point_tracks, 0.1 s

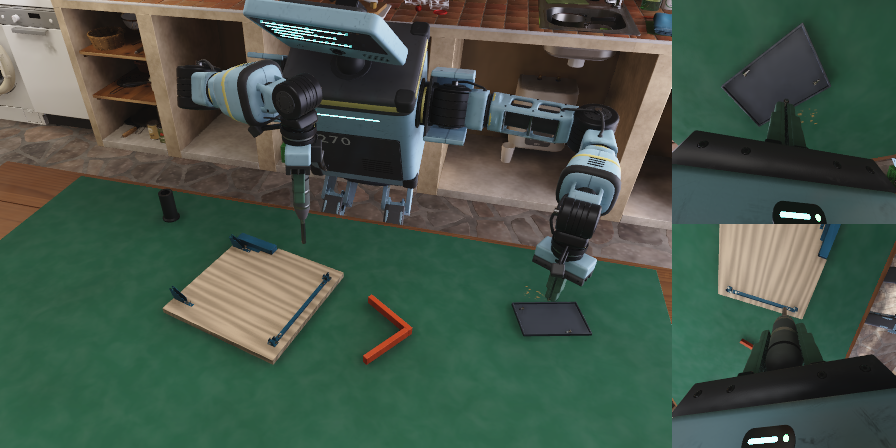R -74 -68 1087, -2 80 61, -2 -61 80, 35. L 478 154 1161, 1 80 60, -70 -43 58, 2. Base. Camera 889, -1 -80 -60
0: (297.6, 138.3, 1.014)
1: (298.6, 197.8, 1.065)
2: (299.5, 183.0, 1.109)
10: (565.6, 250.9, 1.089)
11: (547.2, 290.2, 1.168)
12: (556.4, 295.1, 1.155)
base: (0.000, 0.000, 0.000)

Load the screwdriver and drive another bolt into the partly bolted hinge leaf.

0: (297.2, 137.8, 1.012)
1: (299.0, 196.1, 1.067)
2: (298.3, 183.9, 1.103)
10: (559.0, 246.9, 1.084)
11: (537.8, 285.6, 1.163)
12: (545.8, 290.7, 1.152)
